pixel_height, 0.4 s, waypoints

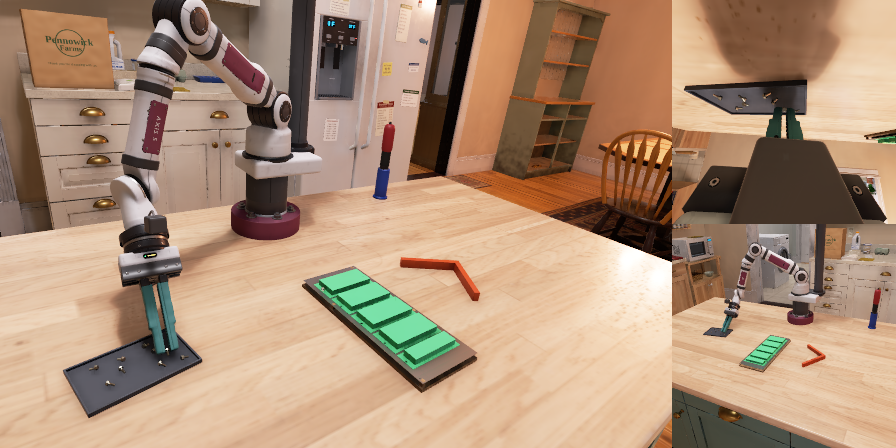R -204 408 475, 38 70 -61, 85 0 53, 6. Camera 431, 4 39 92, 100 -9 0

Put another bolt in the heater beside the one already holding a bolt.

R170345019501500500494
